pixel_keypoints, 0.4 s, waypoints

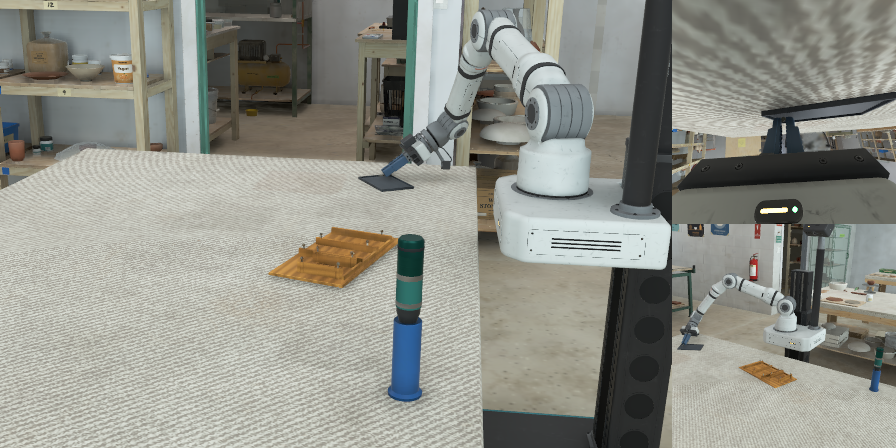R 142 -147 2346, -81 59 2, 18 29 -94, 6. Base. Camera 1335, 1 -95 -30

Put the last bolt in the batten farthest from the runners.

R567358463542412451545412454 B500500500
